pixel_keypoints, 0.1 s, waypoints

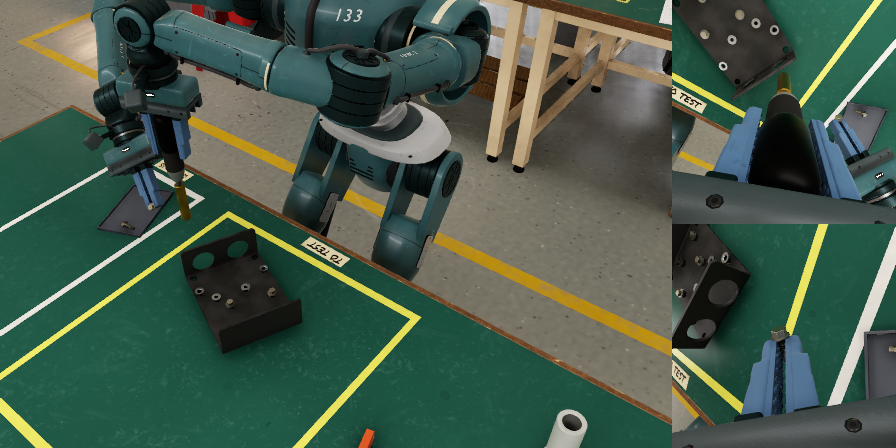R -346 -42 1254, 36 93 0, -87 33 36, 5. L -256 -119 1025, 1 75 66, -95 -20 25, 36. Base. Camera 867, -1 -76 -65

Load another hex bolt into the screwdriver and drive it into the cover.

R296394504328464483319473476 L298237524309338519319341528 B500500500
